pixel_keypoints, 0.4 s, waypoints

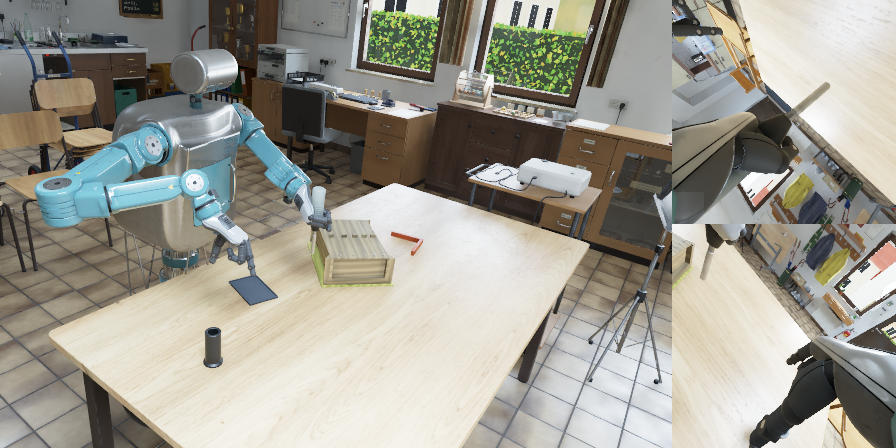R -258 104 1247, -10 91 40, 92 24 -31, 72, tips 15 -12 123, 15 105 124, 7 44 74. L 3 -5 1404, 93 33 16, 9 -63 77, 0, tips 35 -64 102, 19 -35 71, 5 -35 70. Base. Camera 841, 10 -91 -40

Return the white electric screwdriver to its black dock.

R396496498380554498411568498t500500500i500500500m500500499 L459474497499492497499499497t497493495i502491485m501493485 B484411445
